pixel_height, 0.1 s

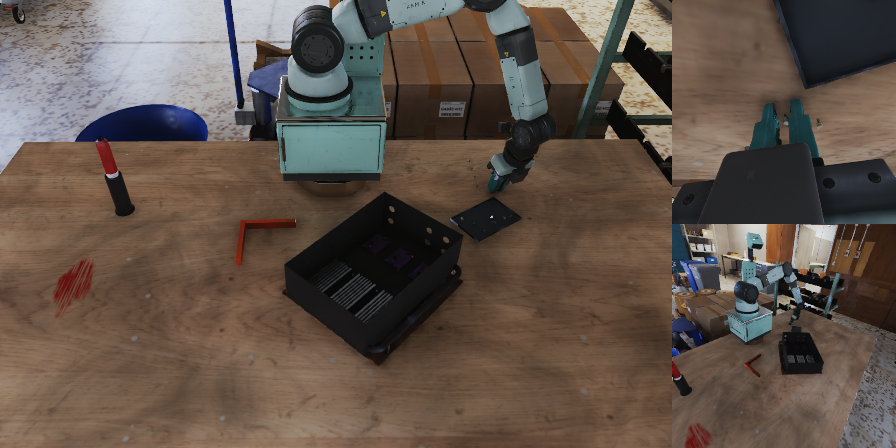R 415 880 1109, -13 95 29, -92 0 -39, 14. Camera 897, 0 67 74, 100 0 0

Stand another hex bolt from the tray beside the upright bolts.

R496181029
